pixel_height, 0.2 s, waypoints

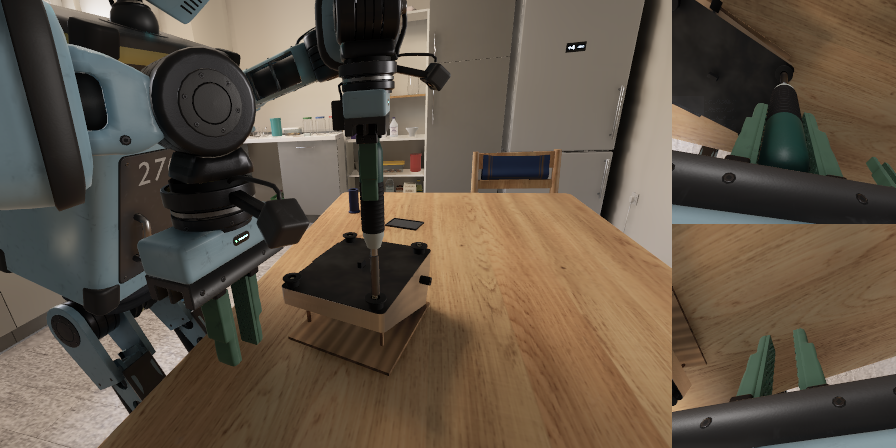R -104 203 261, 0 100 0, -44 0 -90, 20. L 41 110 445, 0 100 0, -19 0 -98, 33. Base. Camera 419, -2 34 94, 100 7 0

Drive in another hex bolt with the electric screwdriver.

R239338217500500500500 L370187308500501500490 B500500500
